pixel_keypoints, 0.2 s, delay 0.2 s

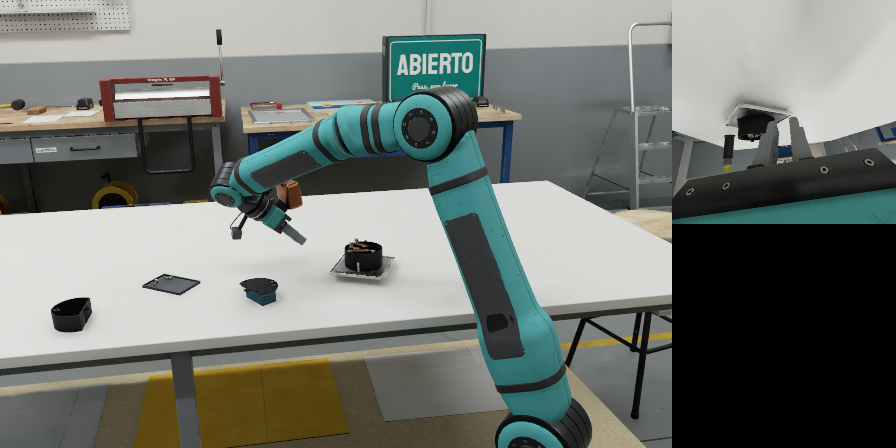R -93 35 1546, 66 56 50, -46 -22 86, 17. Camera 607, -2 -95 -32

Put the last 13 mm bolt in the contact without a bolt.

R398483485428534495420530491
